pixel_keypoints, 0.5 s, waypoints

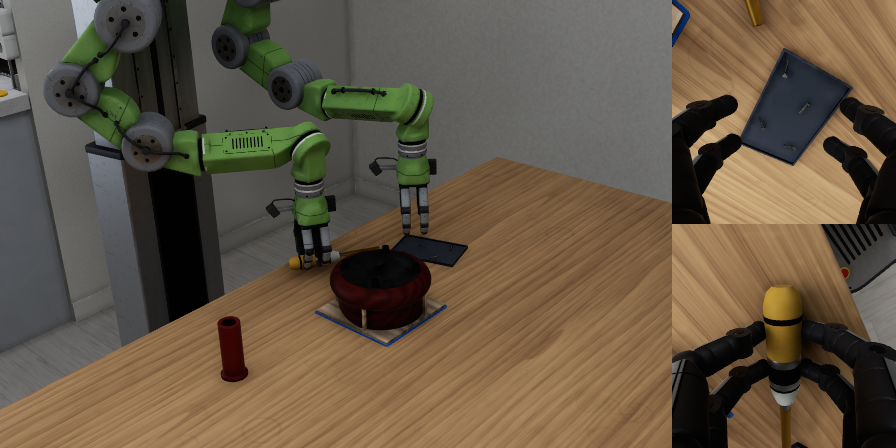R -48 72 1820, 4 90 43, -28 -40 87, 22, tips 19 -19 145, 18 19 145, -18 19 145, -18 -19 145. L 167 -10 1852, 6 91 42, 2 -42 91, 82, tips 19 53 147, 18 -45 146, -18 -45 146, -18 43 145. Base. Camera 883, -4 -90 -43

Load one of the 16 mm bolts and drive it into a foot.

R473471501478553503475545497t500528485i500461477m500460476r500540475 L578425509584493498579512518t500482488i500523485m500523485r500478486 B500500500
